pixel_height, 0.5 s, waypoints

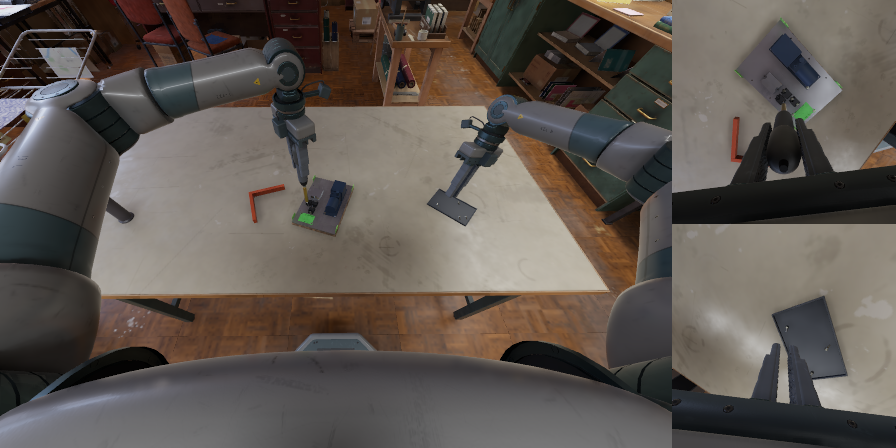R 389 570 497, -21 94 -25, 91 29 30, 12. L -102 451 490, -1 100 0, 58 0 -82, 34. Base. Head -1 56. Camera 647, 0 84 55, 100 0 0

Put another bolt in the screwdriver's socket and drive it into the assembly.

R462194060498539472507 L300169187500500500490 B500500500 E499500
